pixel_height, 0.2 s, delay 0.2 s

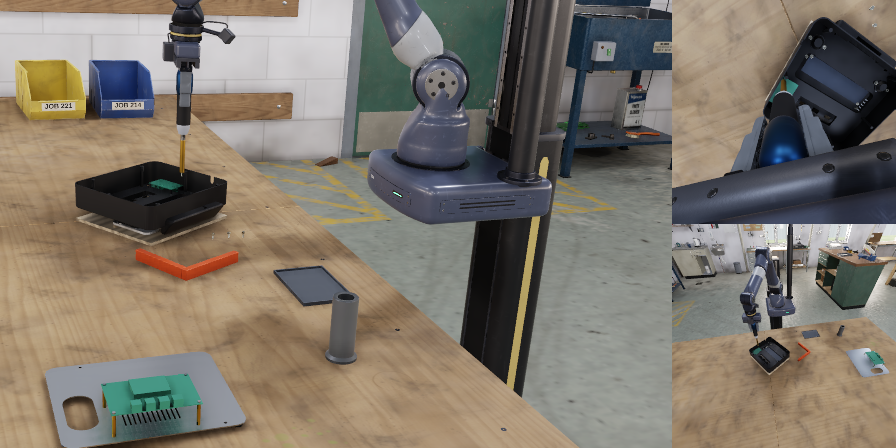R -282 432 1925, -2 100 -1, 25 0 -97, 35. Base. Camera 664, 3 33 94, 100 -8 0

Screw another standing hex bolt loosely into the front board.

R183105216500500500465
